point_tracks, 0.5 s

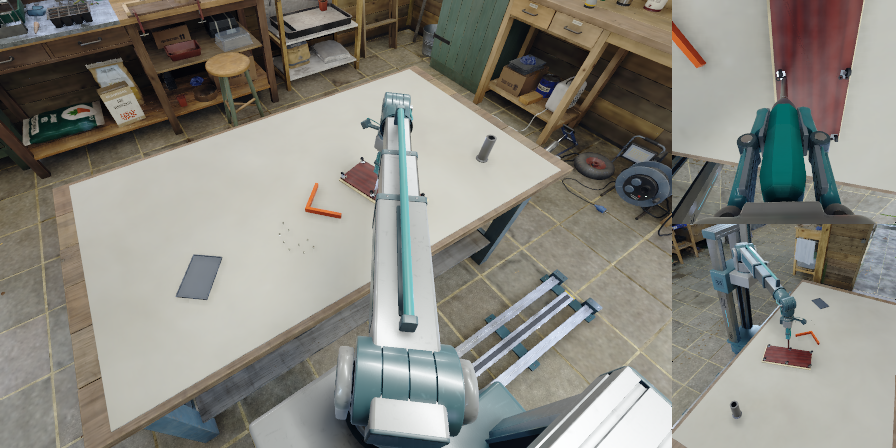R 152 -189 1082, -6 59 80, 68 -57 47, 28. Base. Camera 902, 0 -61 -79
0: (387.5, 136.8, 0.985)
1: (376.3, 169.5, 1.070)
2: (385.1, 162.5, 1.093)
base: (0.000, 0.000, 0.000)

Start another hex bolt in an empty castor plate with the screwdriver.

0: (387.1, 139.4, 0.993)
1: (378.6, 169.6, 1.085)
2: (382.2, 166.7, 1.094)
